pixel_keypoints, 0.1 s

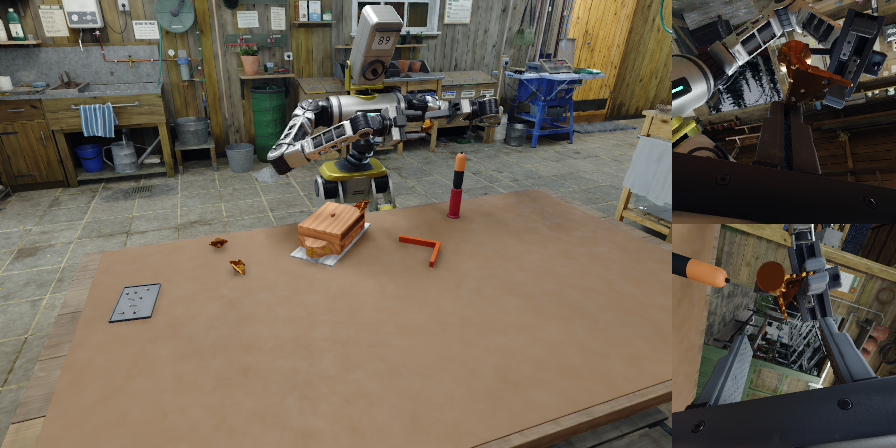R 266 -317 1332, 90 -11 41, -15 -99 5, 60. L 313 -363 1395, -99 14 -7, 6 -7 -100, 3. Base. Camera 1407, 0 -90 -44

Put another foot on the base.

R550352500583367500579335500 L626331500593337504591338497
